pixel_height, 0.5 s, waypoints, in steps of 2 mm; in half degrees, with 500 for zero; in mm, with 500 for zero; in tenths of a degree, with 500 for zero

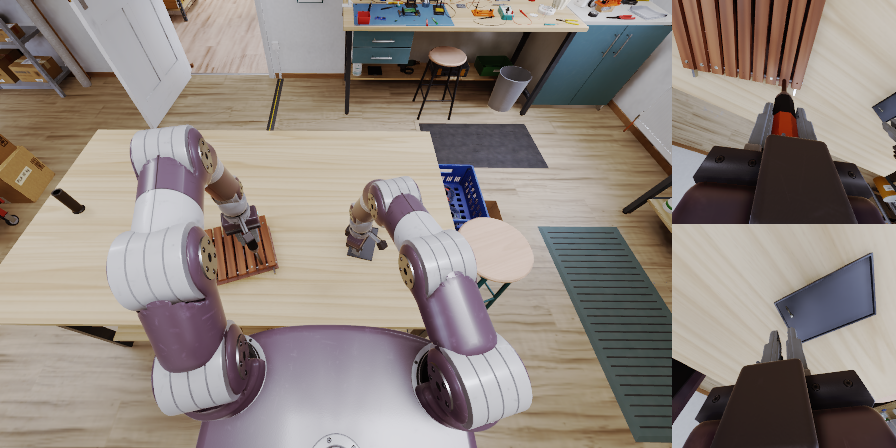R 77 893 483, 0 100 -1, 51 0 86, 12. L -264 749 443, 0 100 -1, 95 1 31, 31. Base. Camera 1720, 0 83 55, 100 0 0

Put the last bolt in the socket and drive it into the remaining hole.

R357248413 L248237487500500500469 B500500500
